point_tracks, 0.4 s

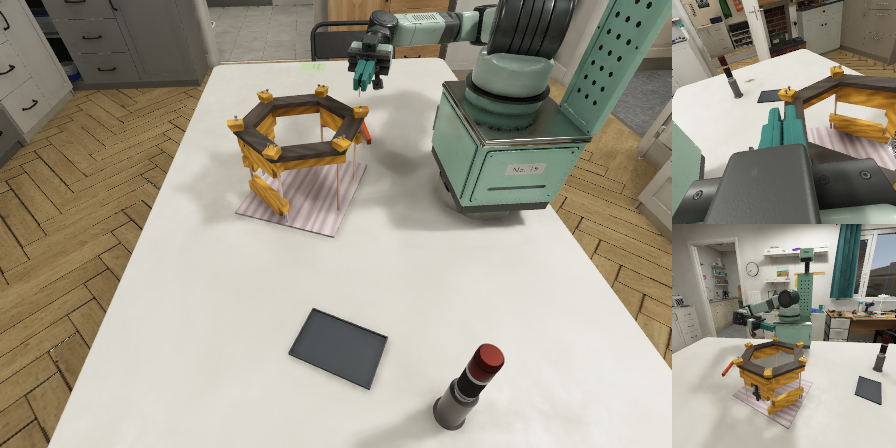R 53 -304 746, -26 79 -55, -96 -19 19, 6. Camera 584, -1 -70 -72
0: (371.2, 52.3, 0.812)
1: (365.6, 82.0, 0.743)
2: (353.7, 80.6, 0.748)

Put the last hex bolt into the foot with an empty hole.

0: (371.2, 60.0, 0.826)
1: (364.1, 89.3, 0.757)
2: (355.1, 88.1, 0.761)
